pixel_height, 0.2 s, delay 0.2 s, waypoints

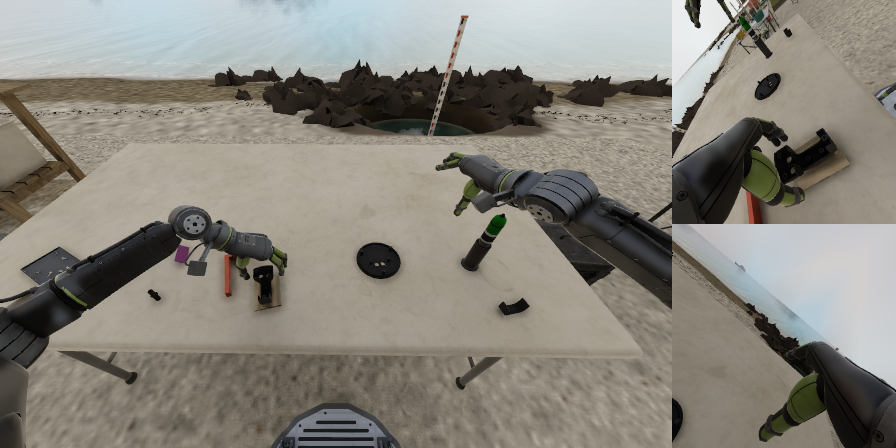R 271 341 458, -13 87 48, -22 -50 84, 96, tips 15 -12 123, 21 106 124, 4 106 125, -13 107 122, -28 104 102. L -189 531 349, 0 100 0, -97 0 -24, 73, tips 15 -3 125, 24 -90 126, 6 -90 125, -10 -40 65, -21 -39 59. Base. Head 0 45. Camera 582, 0 71 71, 100 0 0

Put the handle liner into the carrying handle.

R449187241501499499500t500500500i500500500m500500500r500500500l500500500 L262270059500500500499t500500500i500499500m500500500r500500500l500500500 B500499500
